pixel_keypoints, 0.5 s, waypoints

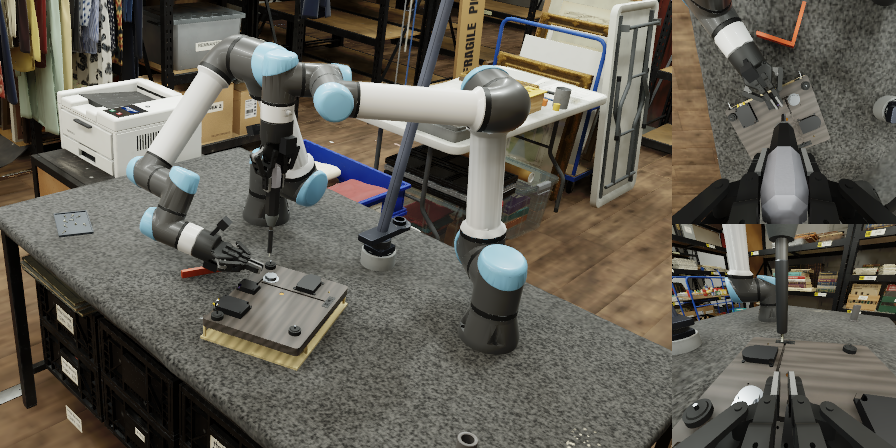R -208 103 1814, 92 38 -7, -24 40 -88, 8. L -145 -104 1705, -9 89 44, 71 -25 65, 32. Camera 1032, 9 -89 -44

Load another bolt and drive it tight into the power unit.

R359521508402550514398556509 L435364500438432500428441500
